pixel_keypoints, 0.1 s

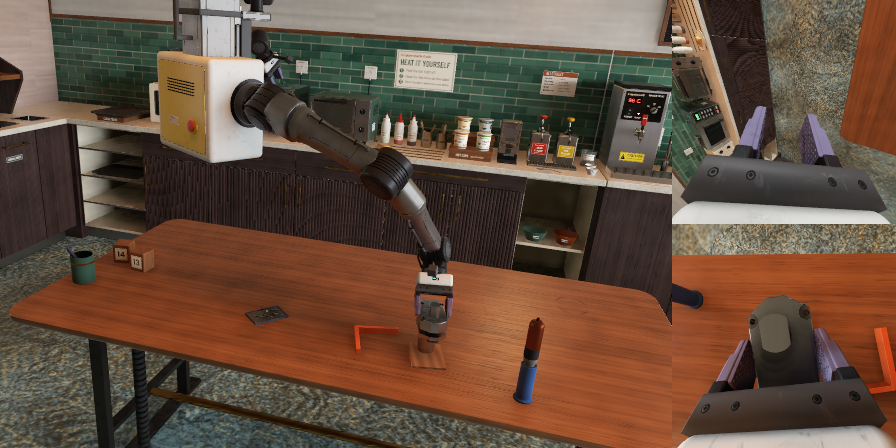R 263 239 1547, -8 96 -27, -100 -7 3, 70. L -243 -572 2266, 26 63 73, -48 75 -47, 43. Base. Camera 867, 6 -94 -33

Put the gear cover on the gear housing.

R597566500610633501581629500 L427246500 B500500500
